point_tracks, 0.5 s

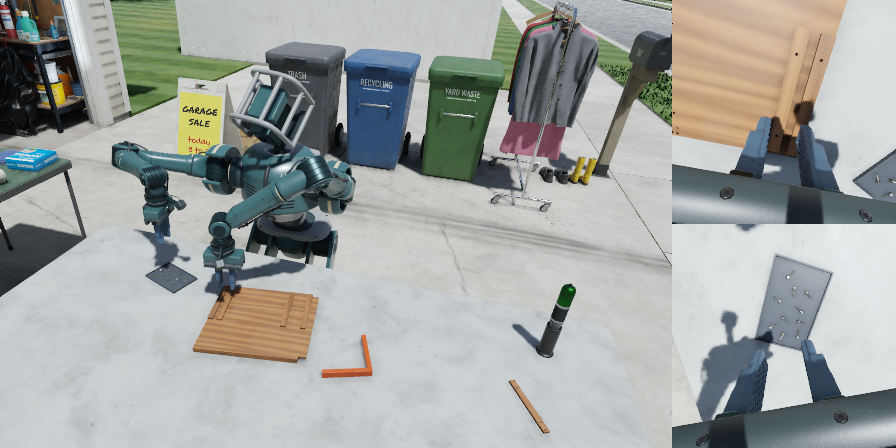R -550 40 1413, -5 86 50, -10 50 -86, 34. L -332 183 1343, -5 86 51, -99 -9 7, 27. Base. Camera 930, 4 -86 -51
0: (157.0, 202.3, 1.353)
1: (166.5, 231.2, 1.436)
2: (159.1, 240.1, 1.390)
10: (222.6, 250.4, 1.282)
11: (218.3, 282.4, 1.344)
12: (233.4, 284.0, 1.341)
base: (0.000, 0.000, 0.000)

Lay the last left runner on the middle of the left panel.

0: (157.0, 202.4, 1.353)
1: (166.4, 231.3, 1.436)
2: (159.1, 240.1, 1.390)
10: (222.4, 248.7, 1.279)
11: (212.8, 280.3, 1.342)
12: (238.6, 283.0, 1.337)
